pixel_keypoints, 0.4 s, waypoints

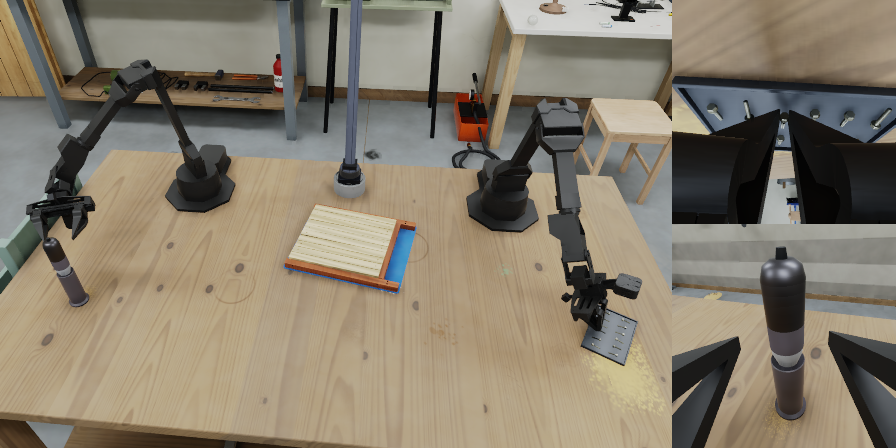R -664 34 1227, 24 81 -53, -97 17 -19, 60. L 622 242 1208, 43 84 33, 57 -54 62, 6. Camera 1005, 0 -75 -66

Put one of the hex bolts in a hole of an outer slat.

R227461500242515500207524500 L697527526702591523701597525
